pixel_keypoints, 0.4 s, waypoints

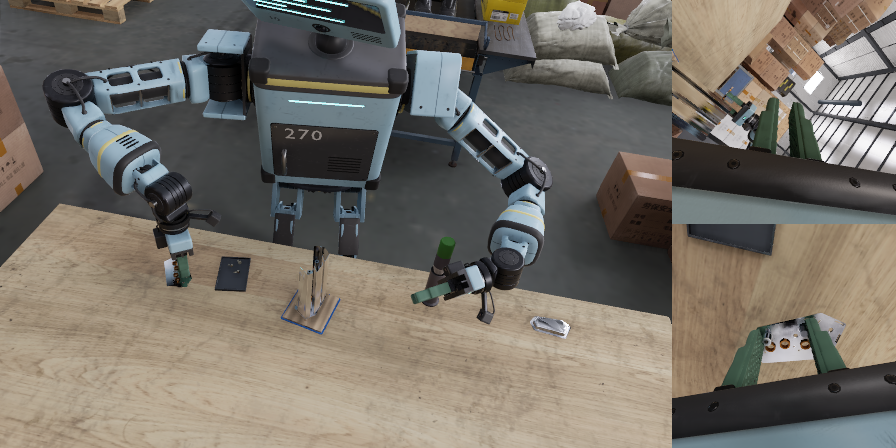R -357 93 1165, -8 74 67, 43 63 -65, 46. L 172 151 1038, -93 26 -25, 17 -29 -94, 13. Base. Camera 1007, 8 -74 -67

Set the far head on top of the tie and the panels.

R347497480346546474362565490 L632583500584606500579609500 B500500500
